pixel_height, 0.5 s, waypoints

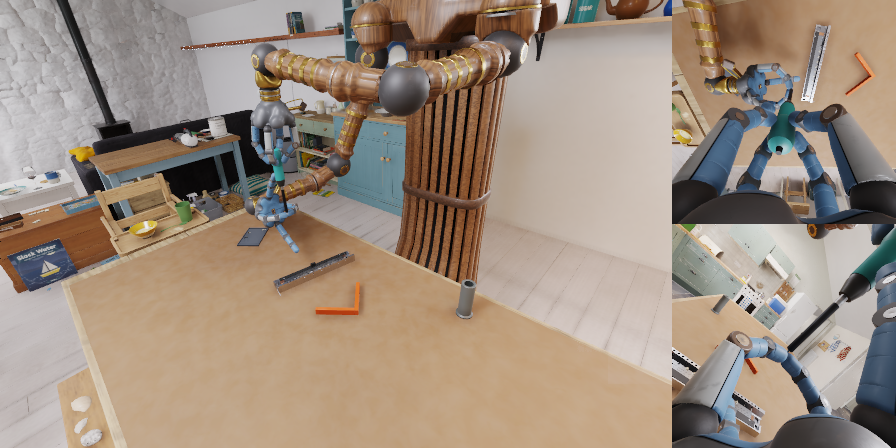R -206 518 1010, 62 -20 -76, -77 2 -63, 0, tips 0 -7 163, 140 0 162, 0 7 163, -140 0 163. L -211 315 1014, -7 100 7, 99 8 -12, 29, tips 0 22 177, 24 -4 179, -3 -26 180, -24 1 175. Base. Camera 737, -4 49 87, 100 7 0

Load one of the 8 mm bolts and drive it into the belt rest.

R287214219500500500503t500496500i504500497m500504500r495500496 L276157423500500500484t500473482i459502470m499542471r545499462 B500500500
